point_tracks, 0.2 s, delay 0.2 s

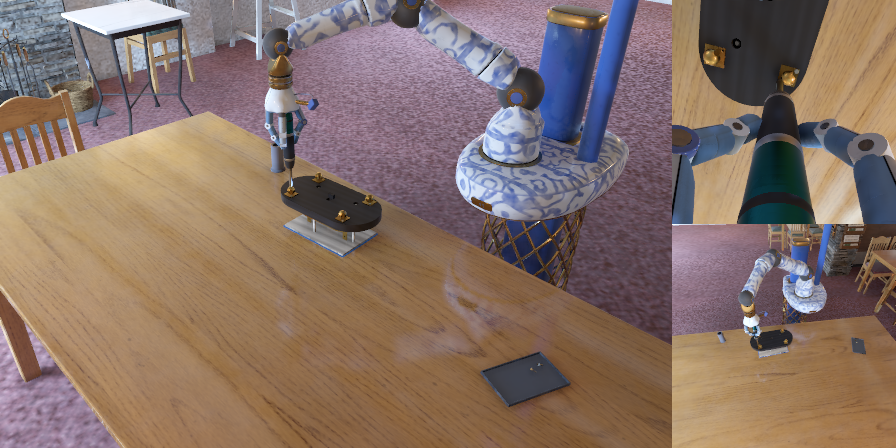R -133 -213 1594, 2 85 53, -84 30 -46, 19, tips 0 -26 145, 12 10 145, -7 7 145. Base. Camera 933, 0 -84 -54
0: (280.8, 96.1, 1.531)
1: (290.3, 138.8, 1.603)
2: (277.1, 142.4, 1.585)
3: (0.000, -0.026, 0.145)
4: (0.012, 0.010, 0.145)
5: (-0.007, 0.007, 0.145)
base: (0.000, 0.000, 0.000)

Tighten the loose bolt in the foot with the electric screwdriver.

0: (281.2, 99.8, 1.535)
1: (291.0, 142.1, 1.608)
2: (277.2, 145.9, 1.589)
3: (0.000, 0.003, 0.129)
4: (-0.020, -0.014, 0.115)
5: (0.024, -0.014, 0.114)
